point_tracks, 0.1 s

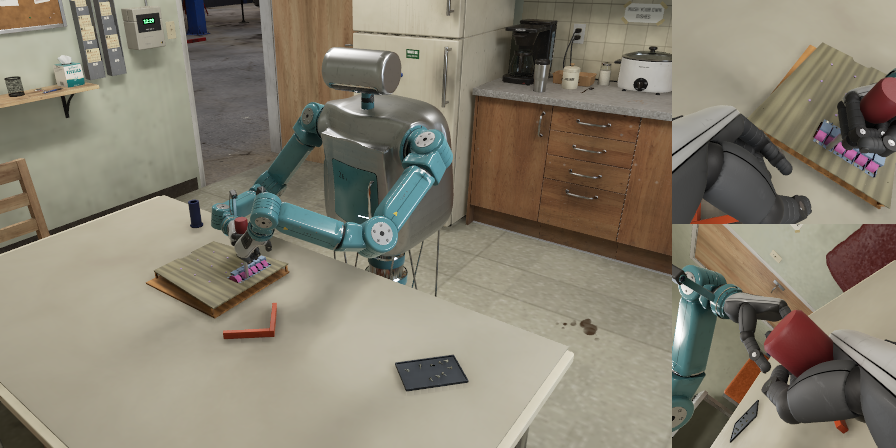R -204 41 1623, 94 14 -31, -33 48 -81, 0, tips 34 65 102, 20 39 66, 5 39 66. L -200 76 1536, 30 31 90, 84 -54 -9, 14, tips 15 -26 124, 15 -68 125, 7 -44 74. Base. Camera 899, -3 -90 -43
0: (225.3, 231.5, 1.660)
1: (264.4, 235.7, 1.631)
2: (261.3, 239.2, 1.615)
3: (0.034, 0.065, 0.102)
4: (0.020, 0.039, 0.066)
5: (0.005, 0.039, 0.066)
10: (240.1, 238.5, 1.428)
11: (265.5, 248.0, 1.535)
12: (254.9, 254.9, 1.538)
13: (0.015, -0.026, 0.124)
14: (0.015, -0.068, 0.125)
15: (0.007, -0.044, 0.074)
base: (0.000, 0.000, 0.000)

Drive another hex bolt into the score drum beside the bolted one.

0: (225.4, 231.5, 1.660)
1: (264.4, 236.0, 1.632)
2: (261.4, 239.6, 1.615)
3: (0.034, 0.067, 0.101)
4: (0.021, 0.047, 0.057)
5: (0.006, 0.047, 0.058)
10: (240.2, 238.5, 1.428)
11: (265.5, 247.9, 1.535)
12: (255.0, 254.8, 1.538)
13: (0.015, -0.027, 0.124)
15: (0.006, -0.044, 0.074)
